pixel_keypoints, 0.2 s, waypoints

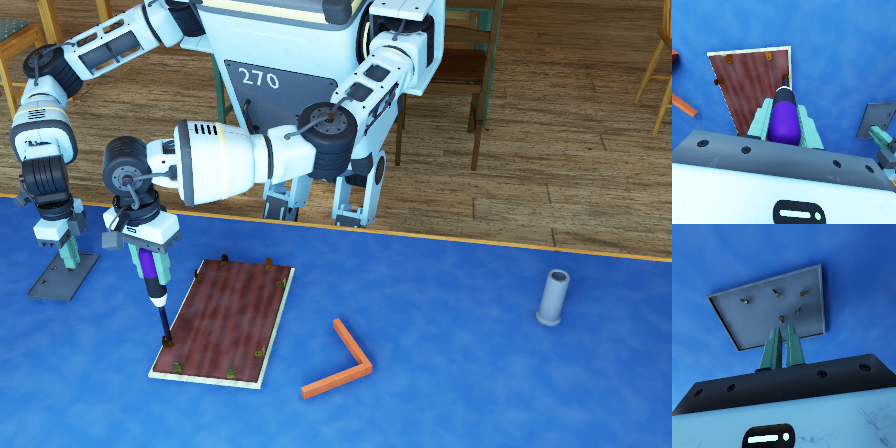R -553 75 1337, 0 81 58, 13 -58 81, 7. L -304 81 1068, 2 80 60, -91 -24 35, 32. Base. Camera 878, 0 -81 -59

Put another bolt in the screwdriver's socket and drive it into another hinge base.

R223482500233559498241545502 L305487502314571497324576507
